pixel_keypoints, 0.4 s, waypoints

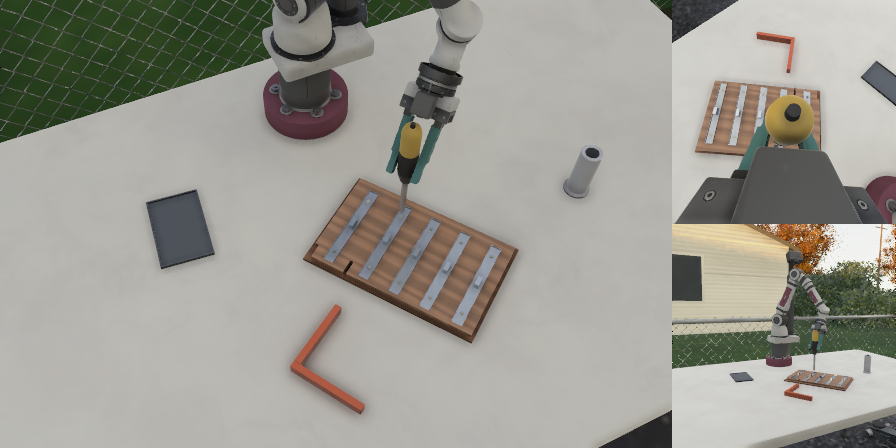R 111 -87 1154, -31 88 36, -87 -41 27, 33. Camera 1071, 0 -56 -83

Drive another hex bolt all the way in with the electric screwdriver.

R593320507573427510562420502
